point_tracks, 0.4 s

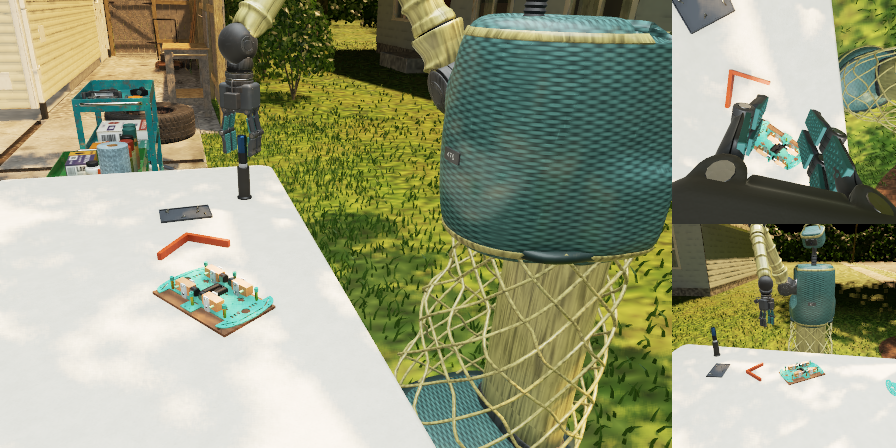R -225 -187 1219, -3 92 39, 96 15 -26, 51. Base. Camera 599, 3 -92 -40
0: (239.0, 93.7, 1.172)
1: (227.5, 143.2, 1.228)
2: (254.6, 146.3, 1.210)
base: (0.000, 0.000, 0.000)

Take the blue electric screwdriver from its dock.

0: (238.8, 87.9, 1.248)
1: (230.8, 133.8, 1.314)
2: (251.0, 138.5, 1.278)
